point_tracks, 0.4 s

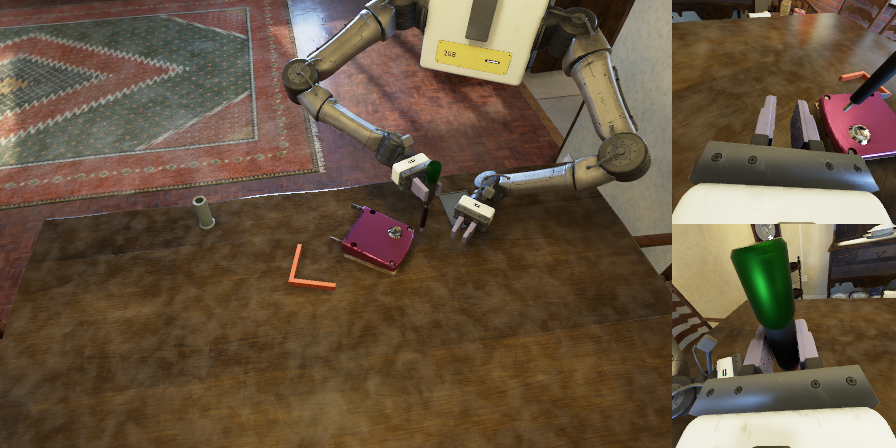R 234 -84 1124, 48 67 -56, -88 38 -30, 29. L 336 28 1223, -58 75 -33, -81 -45 38, 22. Base. Camera 1095, -1 -63 -77
0: (401.9, 160.4, 1.191)
1: (437.3, 185.7, 1.131)
2: (421.2, 192.8, 1.116)
10: (480.2, 200.8, 1.262)
11: (452.4, 229.7, 1.231)
12: (466.4, 236.8, 1.215)
base: (0.000, 0.000, 0.000)

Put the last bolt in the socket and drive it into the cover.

0: (372.0, 147.8, 1.244)
1: (402.4, 171.9, 1.183)
2: (390.4, 177.0, 1.172)
10: (480.4, 200.8, 1.263)
11: (452.6, 229.7, 1.231)
12: (466.6, 236.8, 1.215)
